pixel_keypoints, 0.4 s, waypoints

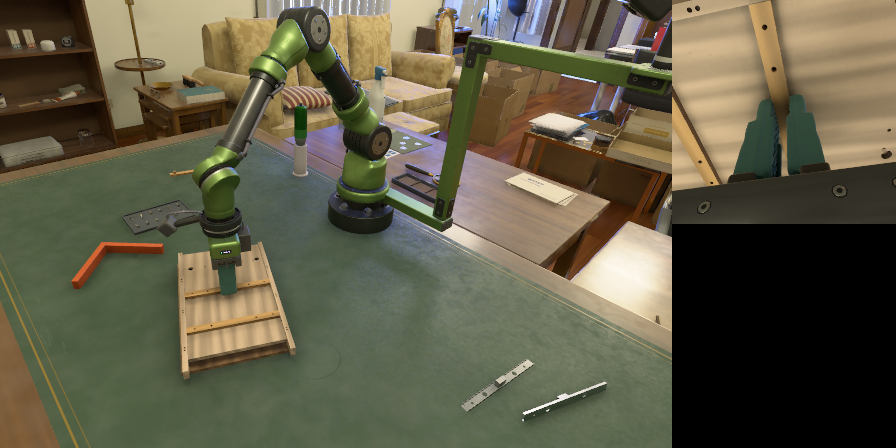R -201 112 790, -5 85 53, -31 -52 80, 12. Camera 1331, 5 -85 -53

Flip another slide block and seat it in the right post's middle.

R386509501393594507391584495
